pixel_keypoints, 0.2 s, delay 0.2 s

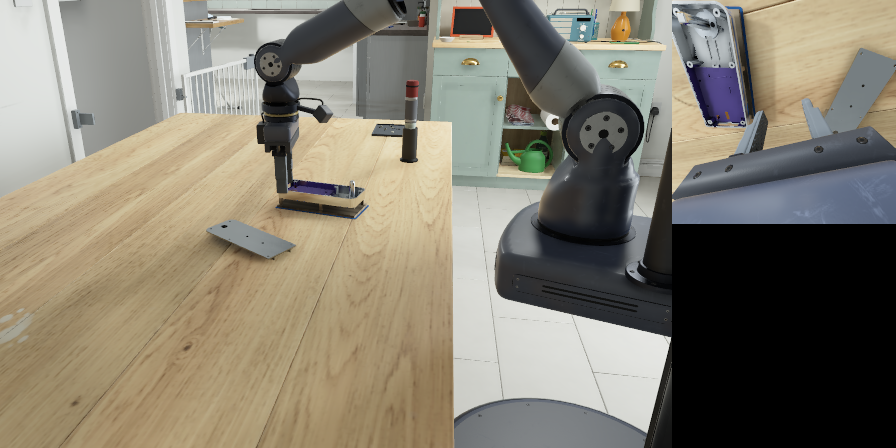R -98 -81 1110, 1 92 40, -8 40 -91, 49. Base. Camera 429, 0 -93 -38

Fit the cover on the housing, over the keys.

R437346484435430487447450482
